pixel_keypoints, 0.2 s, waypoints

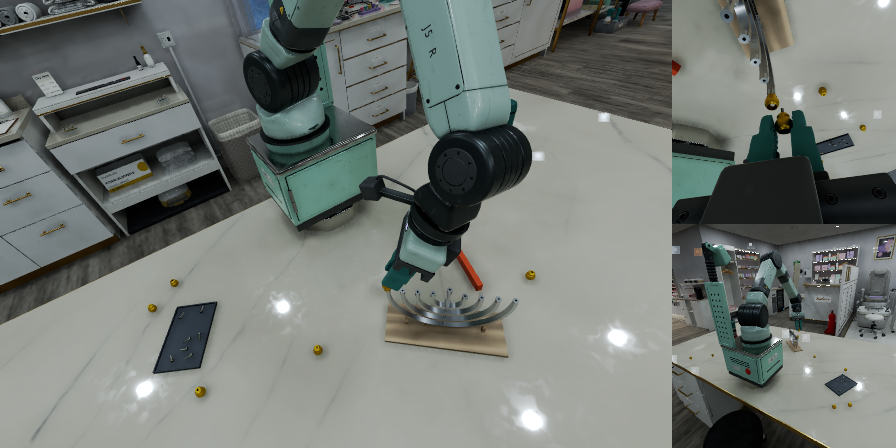R 91 78 469, -23 62 75, -30 69 -66, 17. Camera 1330, -15 -72 -68

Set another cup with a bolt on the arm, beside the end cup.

R625505527577560512576585517
